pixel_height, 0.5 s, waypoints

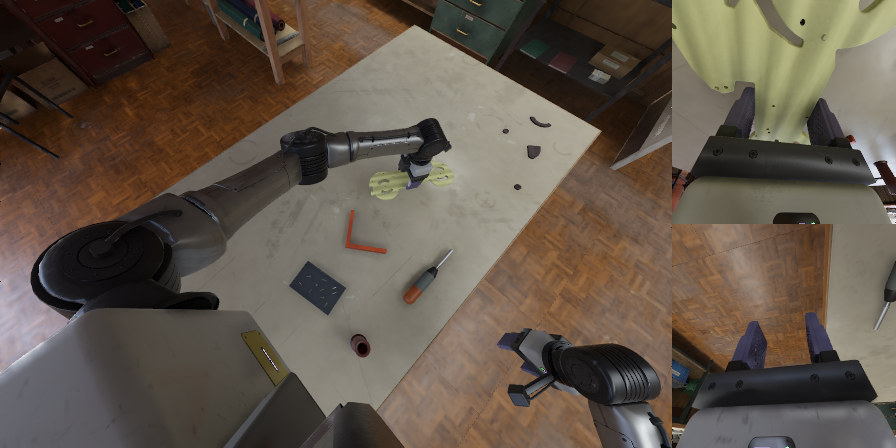R 402 568 -83, 0 100 0, -67 0 74, 50. L 240 641 419, -1 100 0, 25 0 -97, 65. Base. Head 48 69. Camera 723, 0 93 36, 100 0 0

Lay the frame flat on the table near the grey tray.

R517351155 L408175082501500499487 B500498531
